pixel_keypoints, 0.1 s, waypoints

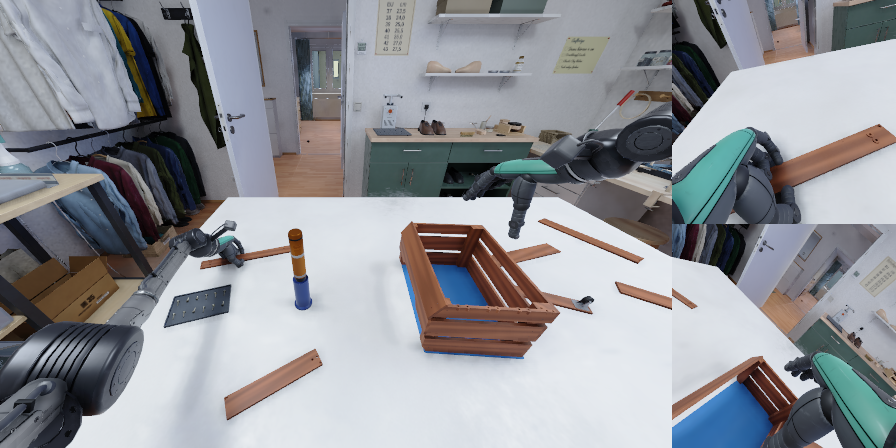R 305 -23 443, -5 74 67, -26 -66 71, 96, tips 15 -12 123, 21 106 124, 4 106 125, -13 107 122, -28 104 102. L -316 120 767, 39 70 60, 30 51 -80, 15, tips 17 -25 107, 18 -67 107, 6 -43 65, -10 -41 58, -21 -40 52. Base. Head 0 23. Camera 1274, 0 -84 -54

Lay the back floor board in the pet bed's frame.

R689396498676511501632456499t500500500i500500500m500500500r500500500l500500500 L383516500407554508408548493t501496498i501506498m500499498r500499498l500500500 B500499500 E504501
